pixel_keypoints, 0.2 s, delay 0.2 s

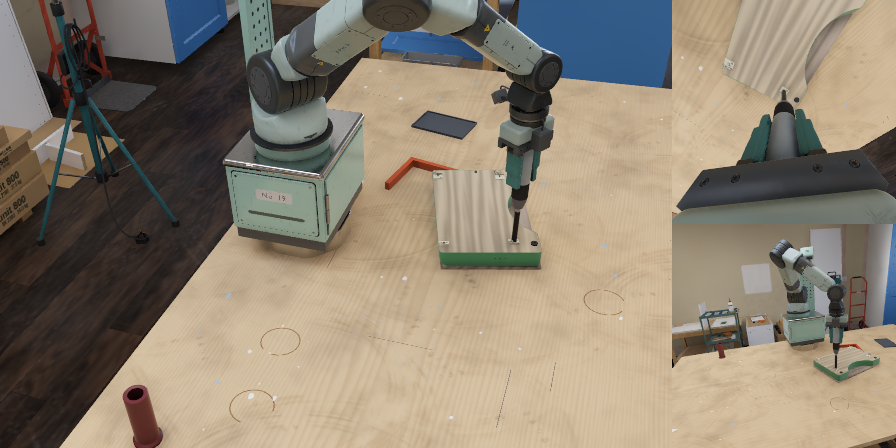R 352 -90 1447, 5 81 58, 81 -37 45, 32. Camera 1749, -5 -81 -58

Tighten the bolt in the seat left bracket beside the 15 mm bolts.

R690335496675424498690413495
